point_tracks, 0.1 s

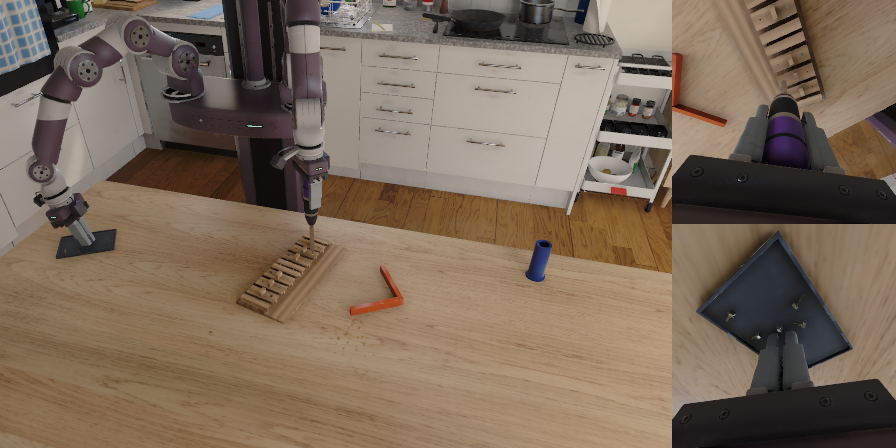R -684 42 1411, 27 81 52, 20 -58 79, 7. L -62 -61 1261, 0 82 57, -47 -51 72, 36. Base. Camera 876, 0 -81 -58
0: (61.9, 202.1, 1.349)
1: (82.8, 241.5, 1.401)
2: (88.6, 235.5, 1.422)
10: (308.5, 154.3, 1.192)
11: (305.0, 192.8, 1.281)
12: (315.0, 203.5, 1.241)
base: (0.000, 0.000, 0.000)

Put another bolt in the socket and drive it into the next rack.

0: (62.0, 202.5, 1.350)
1: (82.7, 242.1, 1.401)
2: (88.8, 235.8, 1.424)
10: (308.3, 154.6, 1.193)
11: (305.7, 194.0, 1.278)
12: (313.9, 202.8, 1.245)
